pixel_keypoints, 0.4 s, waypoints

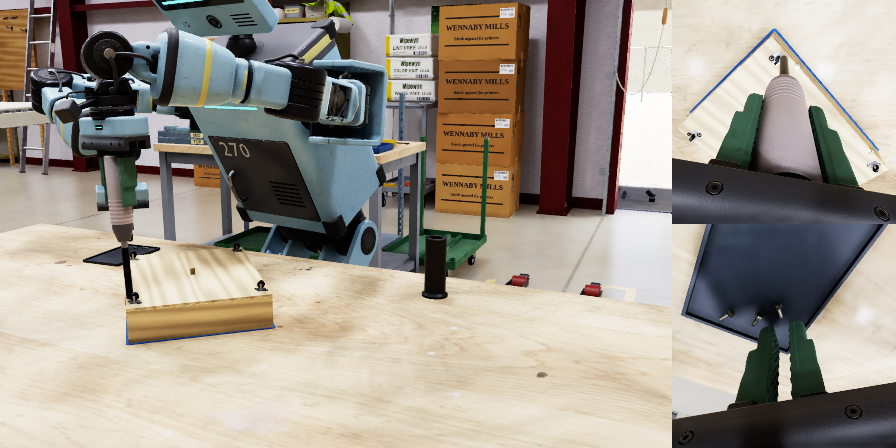R -488 27 1565, -5 92 38, -94 8 -33, 10. L -326 -40 1023, 4 98 18, -78 -9 62, 33. Base. Camera 1168, -1 -97 -22

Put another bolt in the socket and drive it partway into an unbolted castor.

R287443501297516500283518500 L277344500281463491290464510 B500500500
